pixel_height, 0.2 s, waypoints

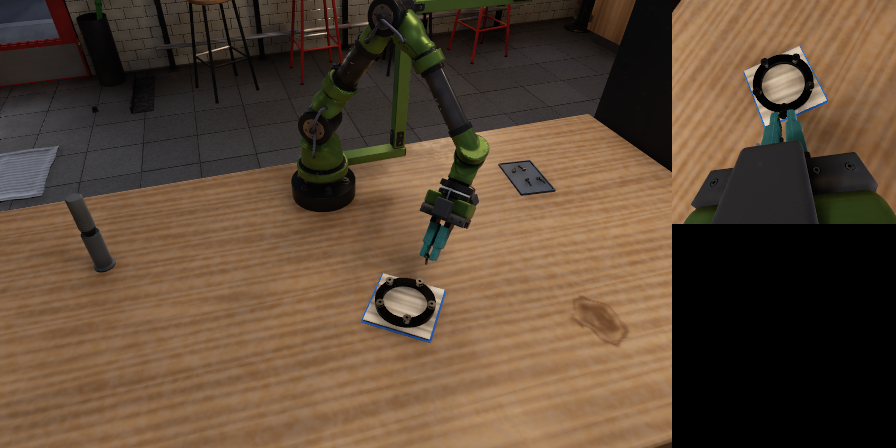R 178 697 720, -37 78 -50, -81 -1 59, 11. Camera 782, -1 65 76, 100 2 0

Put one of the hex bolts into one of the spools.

R423263068497500502496
